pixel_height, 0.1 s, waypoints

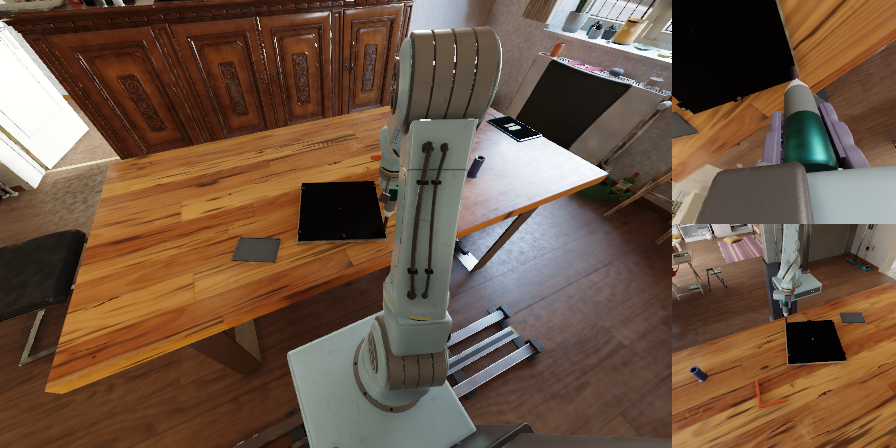R 153 519 537, 0 100 1, 100 0 -10, 35. Base. Camera 701, 0 77 64, 100 0 0

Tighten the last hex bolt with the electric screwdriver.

R385198178500500500491 B500500500
